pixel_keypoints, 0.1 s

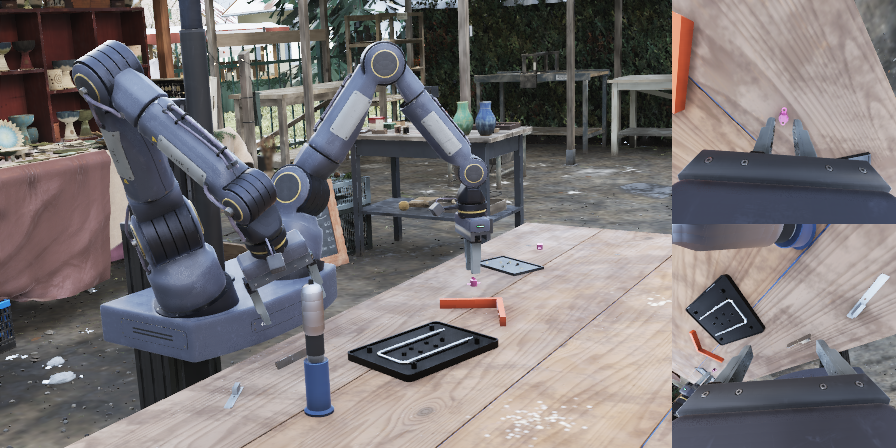R -74 135 1491, 28 80 53, -89 42 -16, 92. L 316 98 2021, 5 98 21, -19 -20 96, 25. Base. Camera 583, -6 -98 -21

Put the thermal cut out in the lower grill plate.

R433534500485595500427638500 L634491501
